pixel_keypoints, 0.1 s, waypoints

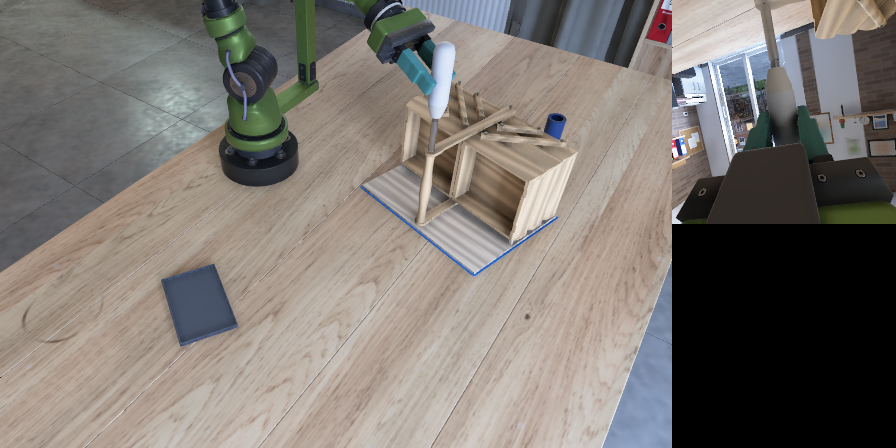R 160 -230 906, 57 80 -21, 78 -44 46, 33. Camera 1533, 1 -72 -69

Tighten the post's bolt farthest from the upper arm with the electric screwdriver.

R555204502594289511603283494
